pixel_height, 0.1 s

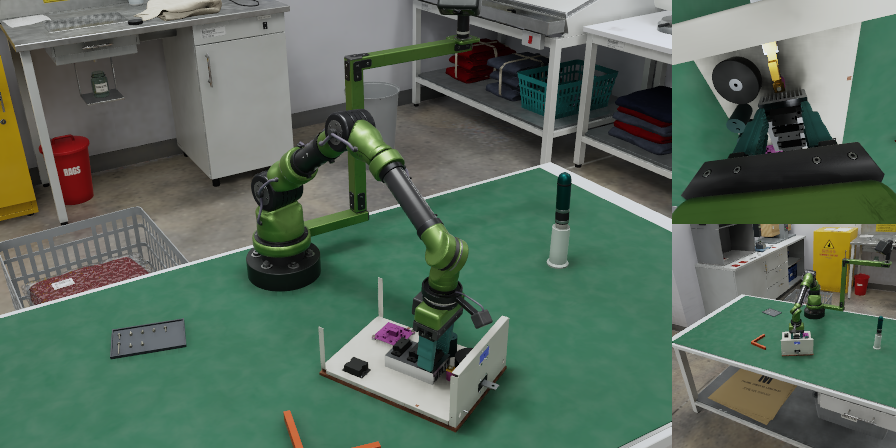R 141 848 1115, -7 100 7, -58 1 -81, 47. Camera 905, -2 46 89, 100 4 0

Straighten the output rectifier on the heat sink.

R433353057500499499497
